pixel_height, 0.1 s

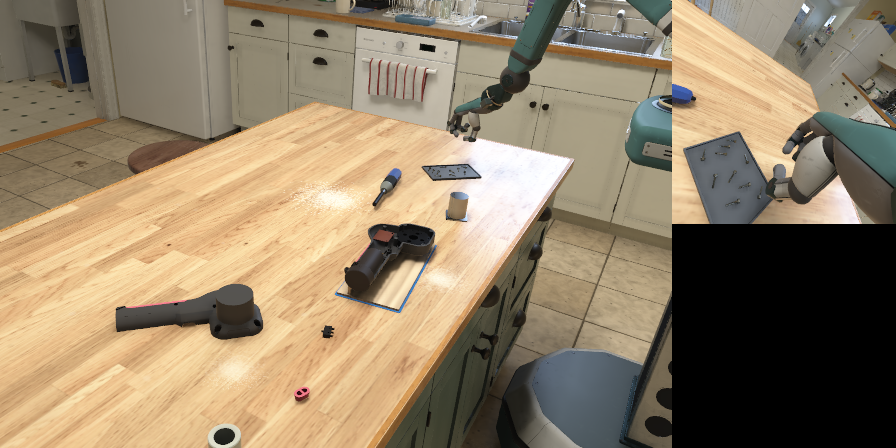R 384 563 1587, -9 100 -3, -60 -3 80, 10, tips 17 29 107, 18 64 108, 6 44 74. Base. Camera 653, 2 47 88, 100 -4 0

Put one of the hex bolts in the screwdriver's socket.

R467140082500507501499t499501497i500493496m500500498 B500500500
